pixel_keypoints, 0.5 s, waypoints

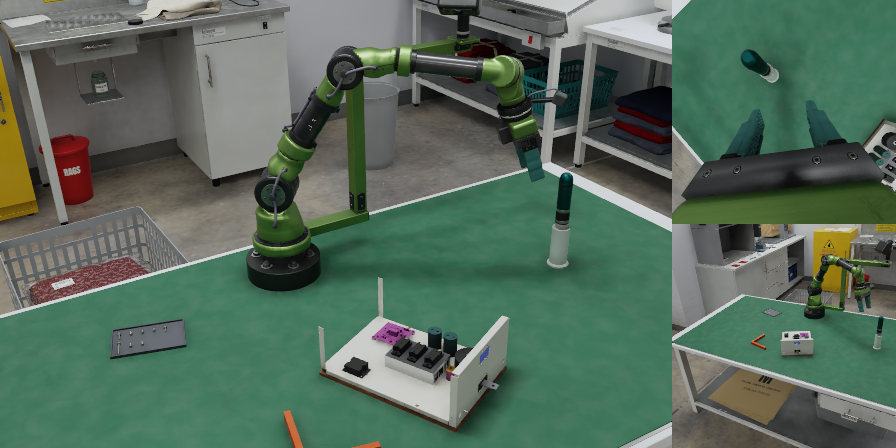R 407 -118 1588, 35 82 45, 7 46 -89, 60. Camera 905, -4 -89 -46

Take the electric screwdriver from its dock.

R700330528711390526724411527
